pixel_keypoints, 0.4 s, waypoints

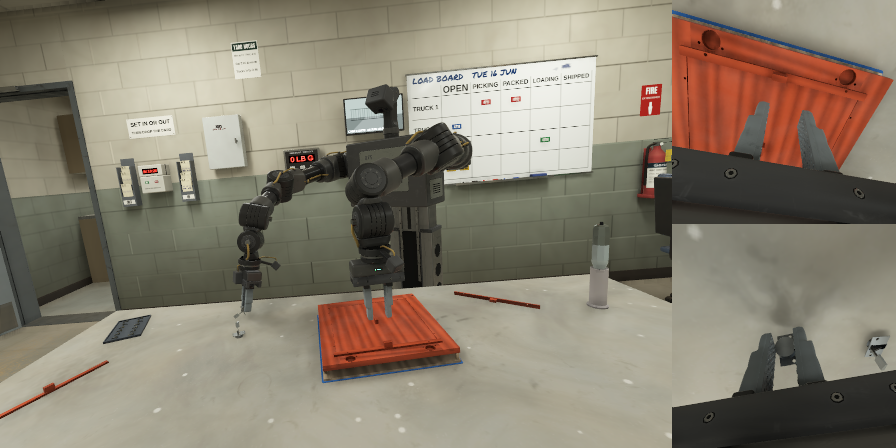R -283 260 992, -9 100 5, 55 9 -83, 20. L 96 196 699, 9 98 16, -99 10 -10, 31. Base. Camera 428, -9 -98 -16

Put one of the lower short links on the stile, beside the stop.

R415542510411598487414600504 L518516584513591580530587583 B500500500
